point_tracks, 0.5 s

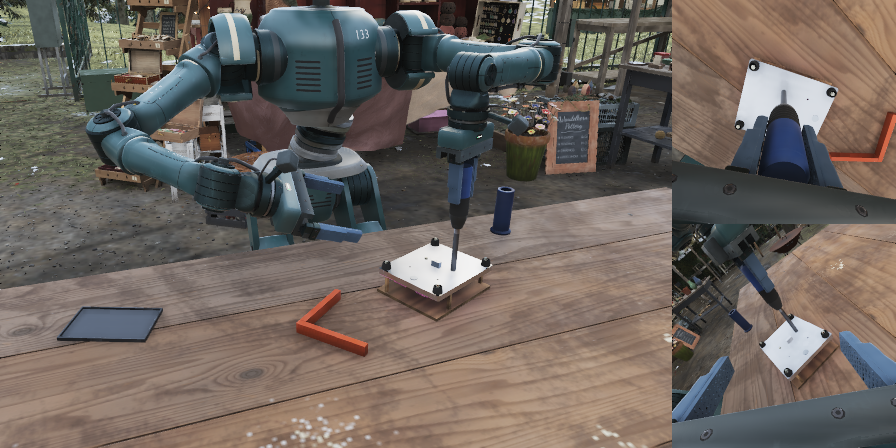R 13 -22 904, 89 15 42, 22 67 -71, 110. L 221 -54 984, 0 91 40, -66 30 -68, 34. Base. Camera 557, 0 -91 -41
0: (273.5, 196.4, 0.853)
1: (334.0, 184.6, 0.950)
2: (352.6, 236.6, 0.858)
10: (466.1, 125.4, 0.936)
11: (452.0, 196.4, 0.966)
12: (467.6, 188.2, 1.003)
base: (0.000, 0.000, 0.000)

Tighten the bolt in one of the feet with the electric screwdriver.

0: (273.6, 196.6, 0.853)
1: (334.1, 184.8, 0.950)
2: (352.7, 236.9, 0.858)
10: (466.4, 126.9, 0.938)
11: (457.2, 195.1, 0.979)
12: (462.7, 192.0, 0.993)
